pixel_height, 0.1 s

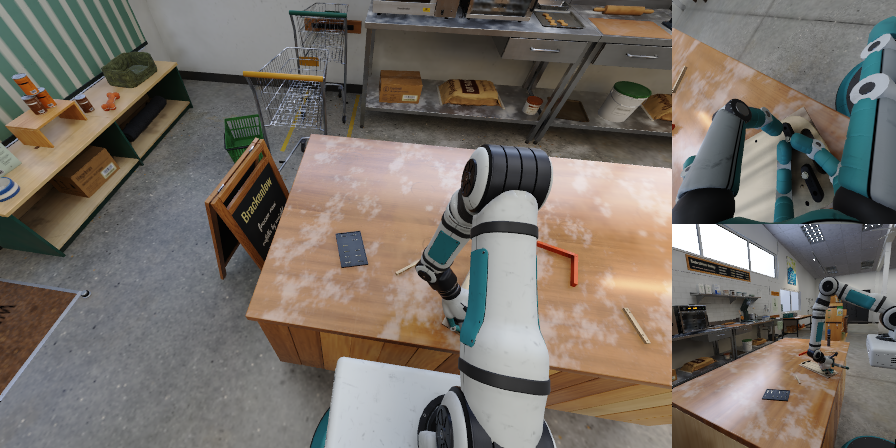R 416 861 293, 61 65 -46, -52 76 39, 16, tips 0 -16 133, 112 -37 129, 9 13 133, -9 13 133, -112 -37 129. Base. Camera 900, 0 78 62, 100 0 0

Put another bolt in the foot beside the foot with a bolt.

R477328039500500500510t500499500i500500500m503504500r497507502l500500500 B500500500
